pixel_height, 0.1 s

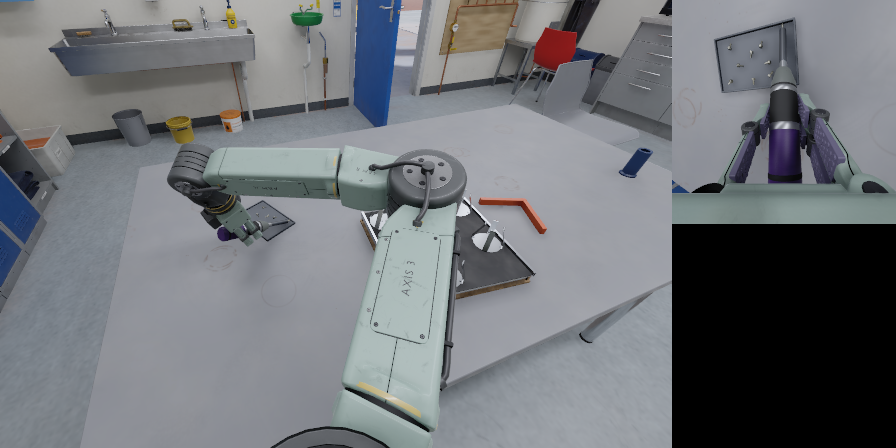R -214 484 514, 7 92 39, 65 26 -72, 32. Base. Camera 545, 0 67 74, 100 0 0

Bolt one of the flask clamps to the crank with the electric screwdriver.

R246229061499500501488 B500500500
